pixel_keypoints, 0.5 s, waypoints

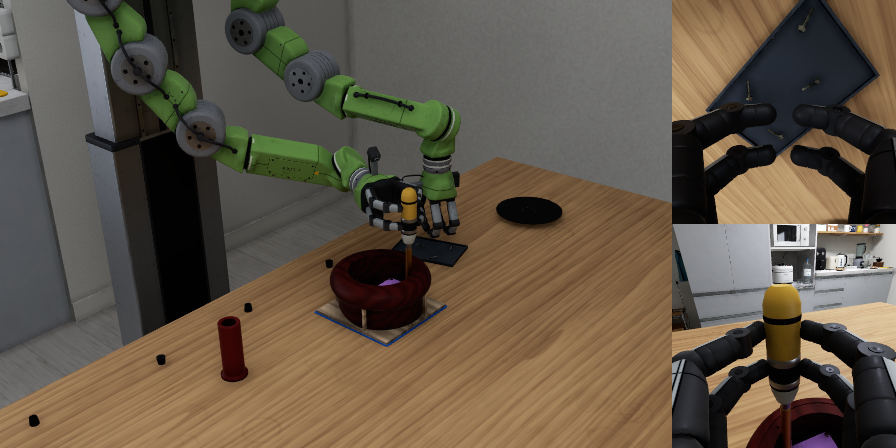R 130 -18 1587, 44 38 -81, -90 22 -38, 22, tips 18 -20 145, 18 18 145, -18 19 145, -18 -19 145. L 218 19 1874, 4 90 43, -27 -40 87, 11, tips 19 13 130, 18 -13 131, -18 -14 130, -18 13 130. Base. Camera 883, -4 -90 -43

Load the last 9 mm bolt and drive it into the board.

R539448498576479497564484500t500527487i499460475m499460476r499541475 L599436500595506501602517498t500500500i500500500m500500500r500500500 B500500500
